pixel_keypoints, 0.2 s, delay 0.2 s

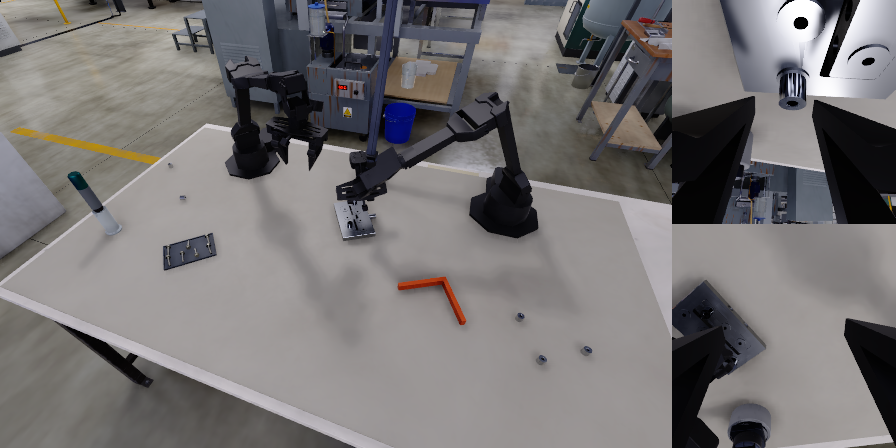R -98 -161 842, -2 70 71, -92 -29 26, 66. L 69 -86 1054, -8 14 99, -98 14 -10, 32. Camera 738, -2 -71 -71

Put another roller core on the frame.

R459344500477413500448401500 L543448453524469454543464458
